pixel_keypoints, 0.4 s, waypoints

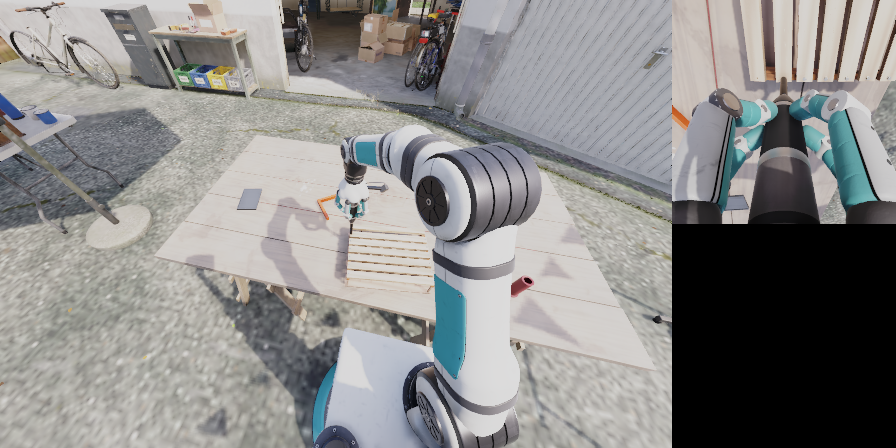R 58 -47 812, 1 63 78, -87 39 -31, 28, tips 0 -23 145, 22 -8 145, 13 17 144, -13 17 144, -21 -8 145. Base. Head 13 51. Camera 1577, 0 -63 -78

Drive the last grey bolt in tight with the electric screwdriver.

R516444504518479500511483506t497530480i464509473m480473476r520469471l539509468
